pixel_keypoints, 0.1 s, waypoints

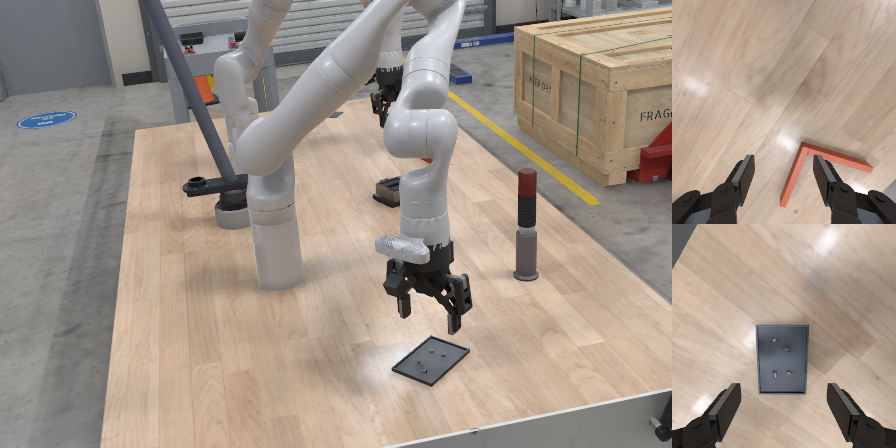R 148 150 1263, 9 91 41, -76 -21 61, 85. L 155 -291 2167, 9 91 41, 71 -34 61, 62. Camera 753, -9 -91 -41

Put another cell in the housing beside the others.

R588539499 L552266530564323530545335529
